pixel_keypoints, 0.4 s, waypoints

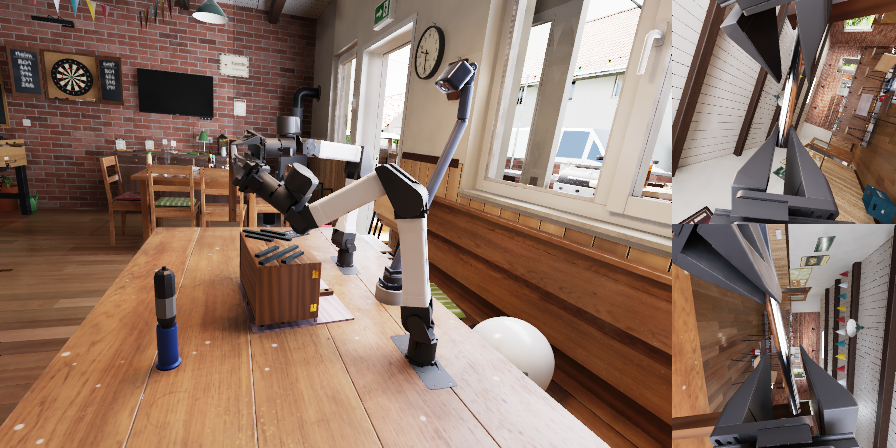R -274 -197 962, -83 13 -54, 11 -91 -39, 40. L -255 -165 902, -80 -60 3, -59 79 19, 15. Camera 483, 7 -97 -24

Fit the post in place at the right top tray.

R438387493398402492398374495 L437445500398409499403397501
